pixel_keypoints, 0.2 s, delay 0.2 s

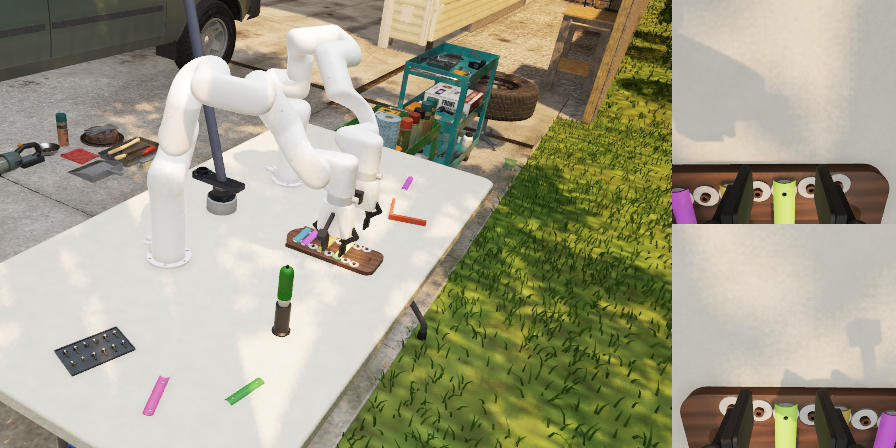R -7 63 1768, -12 86 50, -90 -30 31, 45. L 70 -14 1920, -12 86 49, 90 31 -32, 45. Camera 1010, 12 -86 -49

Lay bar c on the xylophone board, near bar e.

R502475497505534498488525496 L528439500533495499511484501
